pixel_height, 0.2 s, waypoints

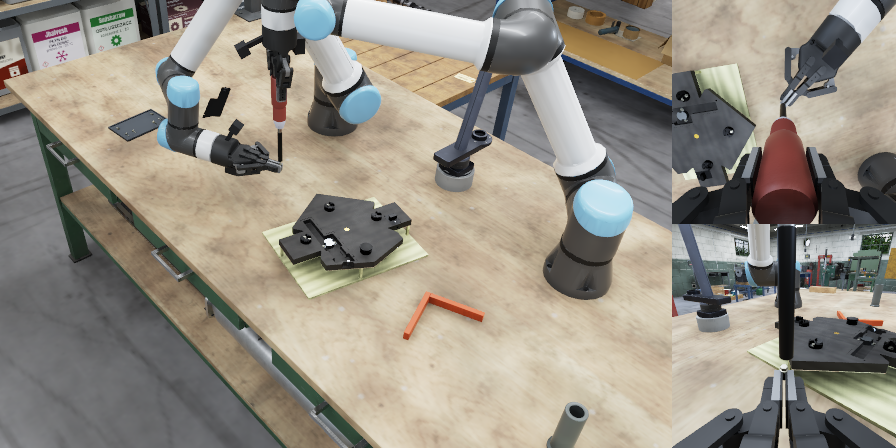R -117 964 1364, 95 9 -31, -31 1 -95, 2. L -97 742 1354, -3 100 0, -34 -1 94, 36. Camera 1063, 3 64 77, 100 -4 0

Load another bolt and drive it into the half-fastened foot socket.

R271165099500500500498 L278086322500500500490
